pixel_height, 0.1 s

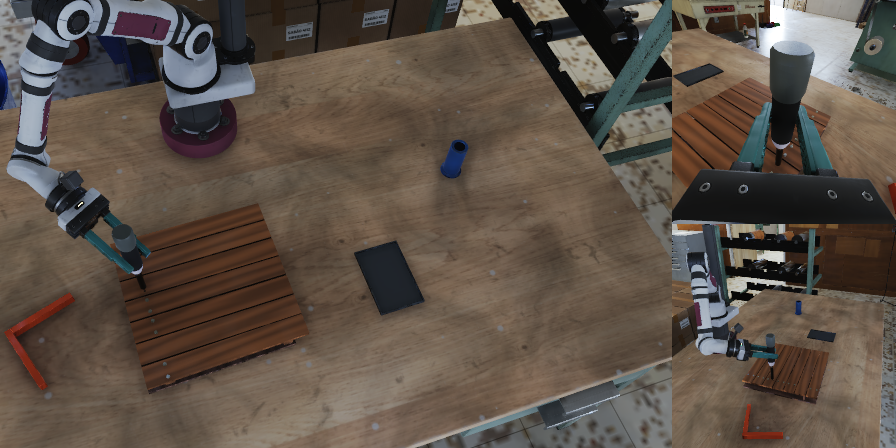R -264 1040 554, 77 32 -55, -58 1 -81, 29. Camera 1210, 7 85 52, 100 -8 0

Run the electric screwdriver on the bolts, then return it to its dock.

R134258168500500501471
